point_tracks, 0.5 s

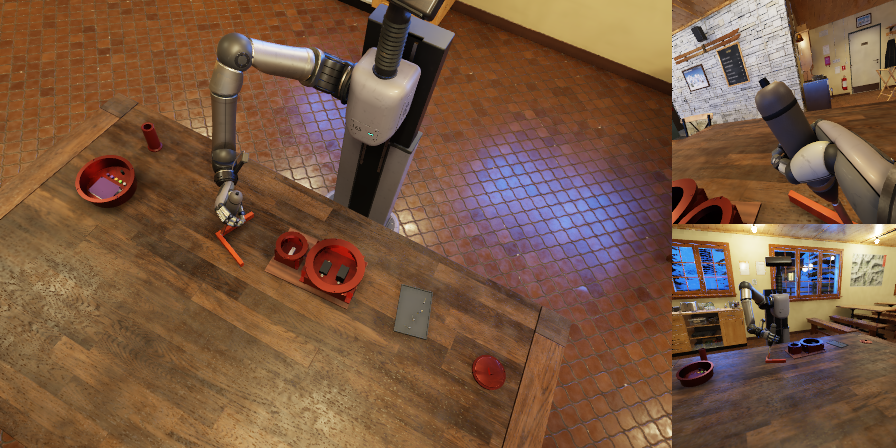R -257 -11 1168, 64 76 10, -58 57 -58, 0, tips 14 39 101, 17 47 104, 4 47 103, -10 46 101. Base. Camera 1168, 10 -51 -85
0: (211.7, 185.3, 1.157)
1: (243.7, 217.0, 1.174)
2: (238.5, 221.1, 1.163)
3: (0.014, 0.039, 0.101)
4: (0.017, 0.047, 0.104)
5: (0.004, 0.047, 0.103)
6: (-0.010, 0.046, 0.101)
base: (0.000, 0.000, 0.000)

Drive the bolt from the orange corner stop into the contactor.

0: (211.6, 186.2, 1.158)
1: (243.5, 217.8, 1.176)
2: (238.3, 221.9, 1.164)
3: (0.017, 0.045, 0.099)
4: (0.017, 0.040, 0.101)
5: (0.004, 0.046, 0.103)
